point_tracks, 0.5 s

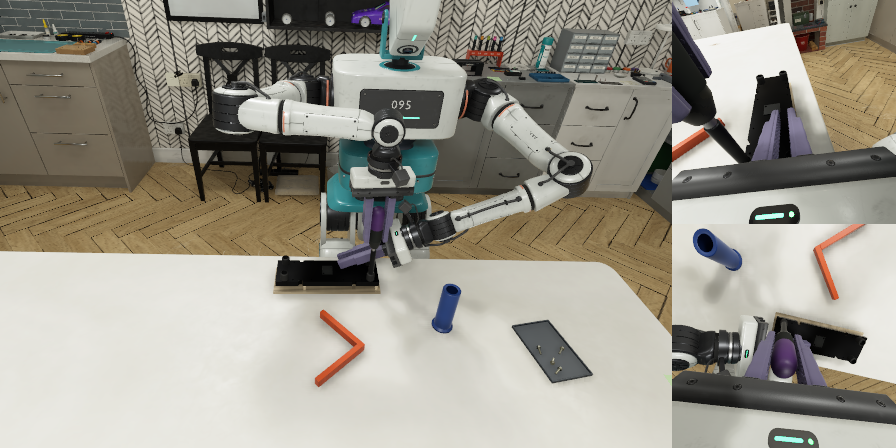R 90 27 909, -4 82 58, -99 4 -12, 31. L 18 93 1017, -92 34 19, -4 -57 82, 14. Base. Camera 718, 4 -81 -58
0: (379.9, 189.3, 0.840)
1: (385.3, 234.3, 0.912)
2: (363.5, 235.2, 0.905)
10: (386.6, 243.8, 0.993)
11: (341.8, 255.0, 1.031)
12: (342.5, 263.5, 1.003)
base: (0.000, 0.000, 0.000)

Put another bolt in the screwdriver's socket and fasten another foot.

0: (380.2, 185.9, 0.835)
1: (383.5, 231.4, 0.906)
2: (365.9, 232.2, 0.901)
10: (386.5, 244.1, 0.993)
11: (341.8, 255.3, 1.031)
12: (342.5, 263.9, 1.003)
